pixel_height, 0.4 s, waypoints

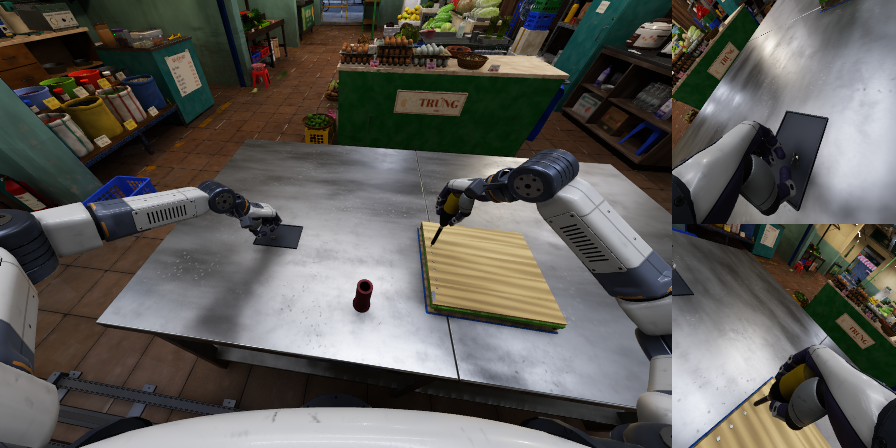R 289 417 407, -7 100 0, -26 -2 97, 27, tips 15 24 124, 24 65 125, 6 67 125, -10 43 56, -22 42 51. L -224 571 472, -6 100 -6, -71 -9 -70, 3, tips 18 -34 106, 18 -60 108, 6 -44 74, -10 -40 66, -21 -39 60. Base. Head 0 48. Camera 598, 0 74 67, 100 0 0

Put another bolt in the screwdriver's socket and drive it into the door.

R445214182500500500485t502529490i498489497m500486494r500500500l501499501 L267233028500500500501t500500500i500500500m500500499r500500500l500500500 B500500500
